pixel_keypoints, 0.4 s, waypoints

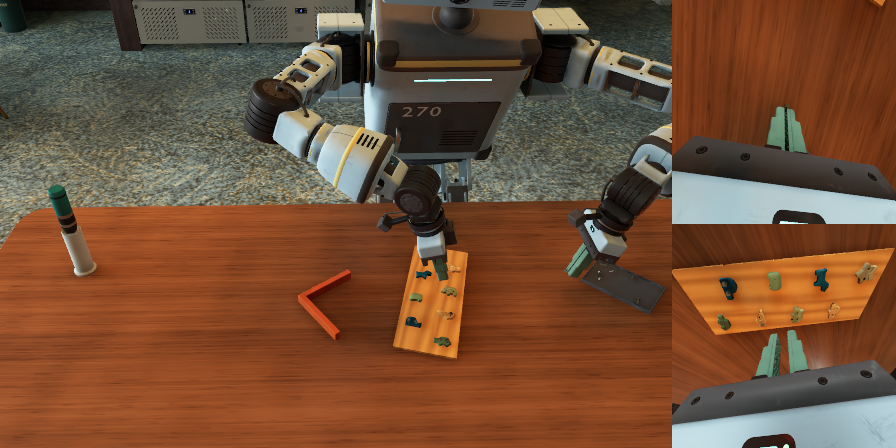R 213 94 1155, 32 74 59, 9 -65 76, 12. L 497 95 1201, -29 75 59, 1 -62 79, 2. Base. Camera 893, 0 -78 -63

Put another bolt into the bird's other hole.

R575482516603550510600534510 L704506507658556493659564497
